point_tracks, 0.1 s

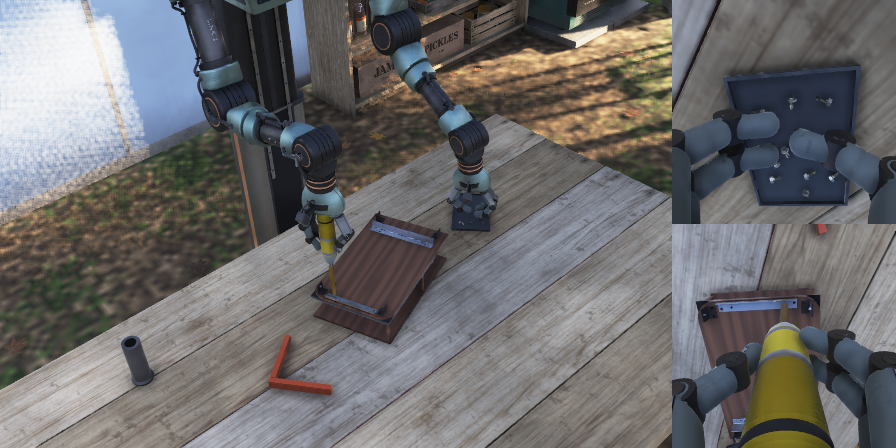R -16 39 1576, 8 77 64, -86 -27 43, 24, tips 0 -22 145, 12 18 146, -12 19 146. L 346 -27 1937, 17 72 67, -94 -9 34, 6, tips 0 12 130, 12 -11 131, -12 -11 131. Base. Camera 2012, -8 -77 -63
0: (322.0, 195.6, 1.500)
1: (336.5, 244.9, 1.567)
2: (318.2, 239.0, 1.585)
3: (0.000, -0.022, 0.145)
4: (0.012, 0.018, 0.146)
5: (-0.012, 0.019, 0.146)
10: (470.3, 175.7, 1.857)
11: (467.5, 211.8, 1.941)
12: (477.9, 212.7, 1.933)
13: (0.000, 0.012, 0.130)
14: (0.012, -0.011, 0.131)
15: (-0.012, -0.011, 0.131)
base: (0.000, 0.000, 0.000)

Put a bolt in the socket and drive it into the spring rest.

0: (322.3, 195.6, 1.500)
1: (333.7, 243.9, 1.570)
2: (321.5, 240.0, 1.582)
3: (0.000, 0.004, 0.133)
4: (0.012, -0.001, 0.138)
5: (-0.012, -0.002, 0.138)
10: (470.3, 175.6, 1.857)
11: (467.5, 211.7, 1.942)
12: (477.8, 212.6, 1.933)
13: (0.000, 0.011, 0.130)
15: (-0.012, -0.010, 0.131)
